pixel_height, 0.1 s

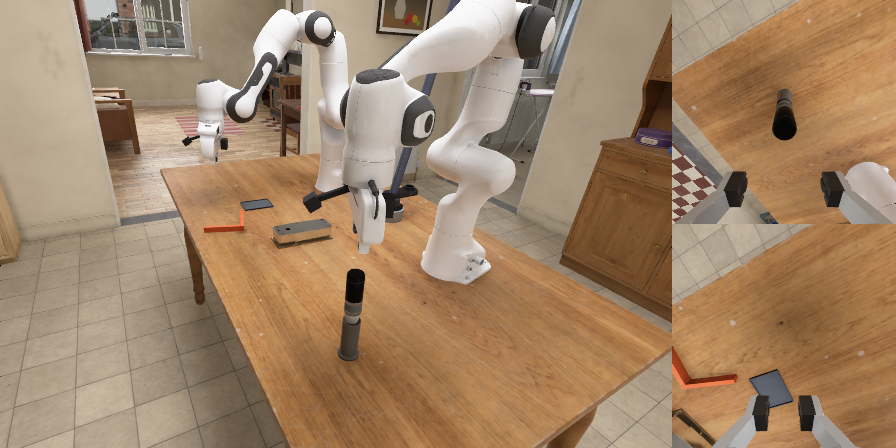R -432 460 1388, -1 100 -1, -9 0 100, 24. L 68 335 620, 0 100 -1, -9 1 100, 62. Camera 630, 3 45 89, 100 -6 0

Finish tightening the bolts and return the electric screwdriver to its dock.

done
